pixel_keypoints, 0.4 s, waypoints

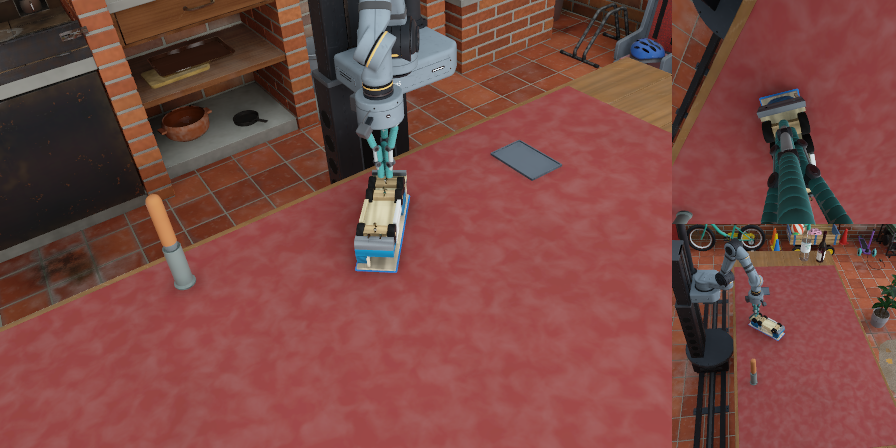R 113 -120 1408, 12 77 63, 94 -29 16, 5. Base. Camera 906, -13 -77 -63

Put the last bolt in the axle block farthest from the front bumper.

R544354502545424502552421501
